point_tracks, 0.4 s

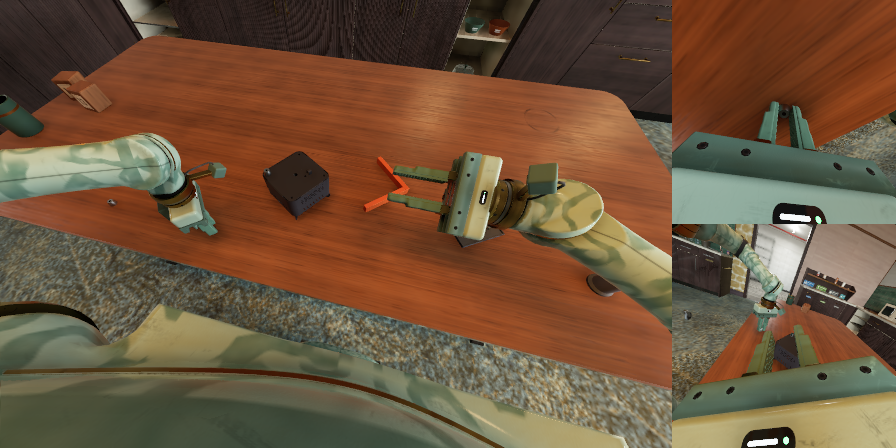R 92 -58 329, -97 -21 13, 21 -98 -5, 28. L -301 4 534, 0 50 87, 44 78 -45, 17. Base. Head 14 60. Camera 480, 0 -50 -87
0: (483.8, 200.0, 0.314)
1: (394.2, 199.8, 0.331)
2: (401.4, 167.5, 0.328)
10: (178.3, 194.2, 0.430)
11: (210.2, 231.0, 0.526)
12: (207.3, 218.9, 0.543)
base: (0.000, 0.000, 0.000)
head: (0.245, 1.052)

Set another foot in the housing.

0: (483.7, 200.0, 0.314)
1: (394.2, 199.8, 0.331)
2: (401.5, 167.5, 0.328)
10: (176.5, 191.6, 0.424)
11: (209.0, 228.7, 0.521)
12: (206.4, 217.7, 0.535)
